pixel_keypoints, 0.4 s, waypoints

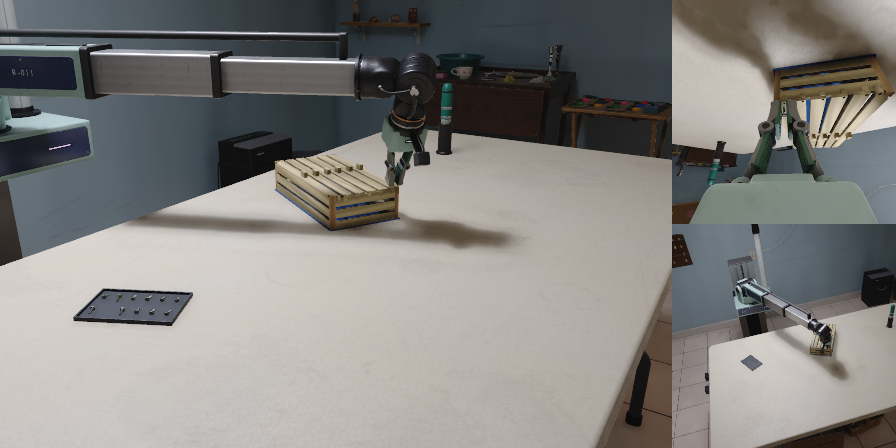R 118 -94 1268, -10 71 70, -95 13 -28, 6. Base. Camera 449, -1 -94 -35

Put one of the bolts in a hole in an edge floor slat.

R568358501562430500552431501 B500500500
